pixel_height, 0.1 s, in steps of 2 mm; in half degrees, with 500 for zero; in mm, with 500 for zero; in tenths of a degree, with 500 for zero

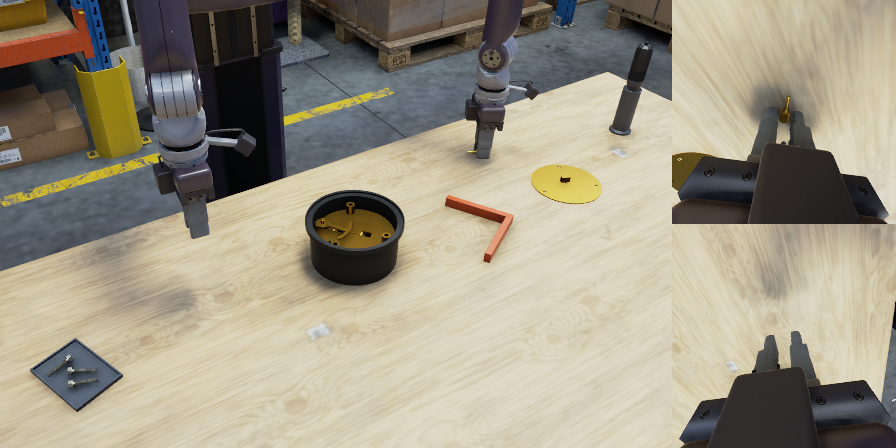R -213 617 786, 0 100 1, -43 -1 91, 19. L 319 744 1212, 1 100 0, 1 0 100, 20. Base. Camera 1517, 0 62 79, 100 0 0

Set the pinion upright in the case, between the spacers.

R196223450 L481149386500500500480
